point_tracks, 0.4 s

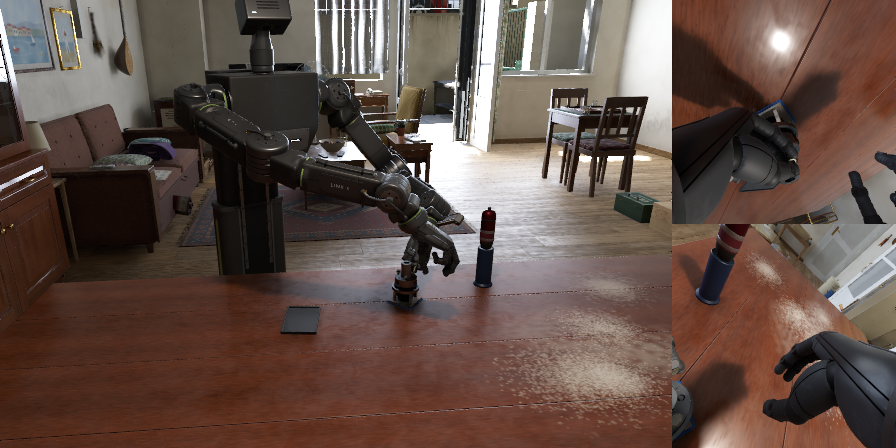R 219 100 1099, 2 94 33, 99 2 -10, 30, tips 12 18 105, 20 60 106, 5 61 106, -8 34 55, -18 33 50. L 193 92 1203, -38 25 -89, 11 -94 -32, 2, tips 13 -32 105, 20 -47 105, 5 -46 106, -8 -35 52, -18 -33 48. Base. Camera 582, -1 -94 -33
0: (437.5, 216.6, 1.059)
1: (423.3, 268.2, 1.101)
2: (446.5, 268.8, 1.096)
3: (0.012, 0.018, 0.105)
4: (0.020, 0.060, 0.106)
5: (0.005, 0.061, 0.106)
6: (-0.008, 0.034, 0.055)
7: (-0.018, 0.033, 0.050)
10: (426.4, 246.5, 1.310)
11: (416.4, 257.1, 1.199)
12: (414.9, 265.5, 1.206)
13: (0.013, -0.032, 0.105)
14: (0.020, -0.047, 0.105)
15: (0.005, -0.046, 0.106)
16: (-0.008, -0.035, 0.052)
17: (-0.018, -0.033, 0.048)
base: (0.000, 0.000, 0.000)

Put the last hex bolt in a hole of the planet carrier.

0: (437.6, 216.7, 1.059)
1: (423.3, 268.3, 1.101)
2: (446.5, 268.9, 1.096)
10: (426.0, 247.5, 1.311)
11: (415.8, 258.6, 1.201)
12: (414.5, 266.2, 1.207)
13: (0.014, -0.037, 0.104)
14: (0.019, -0.044, 0.105)
15: (0.005, -0.045, 0.105)
